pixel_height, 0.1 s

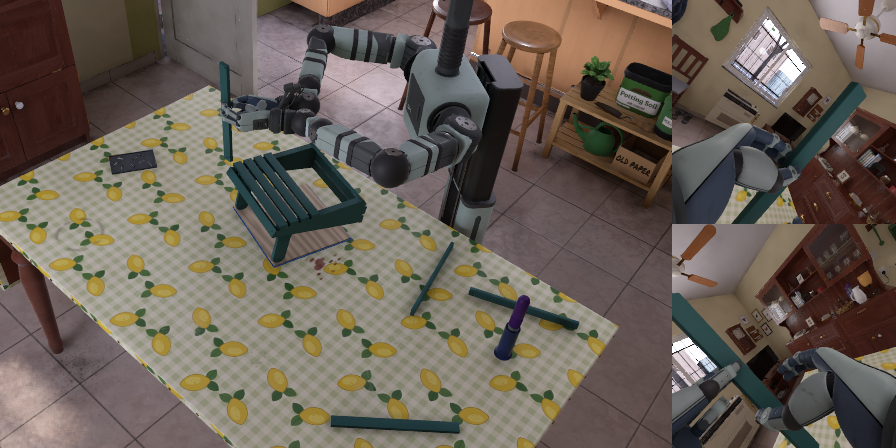R -190 1028 1493, -60 3 -80, -80 -5 60, 50, tips 12 8 105, 20 71 105, 5 71 106, -8 33 55. L -209 975 1454, -79 -5 62, 62 -4 79, 5, tips 13 -31 104, 20 -49 105, 5 -49 105, -8 -36 47. Base. Camera 1449, 5 69 73, 100 -7 0

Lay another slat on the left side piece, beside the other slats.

R235114424501502501501t500500500i500500500m500500500r500500500 L227104475500500500495t502483493i498508497m500509496r500500500 B500500500
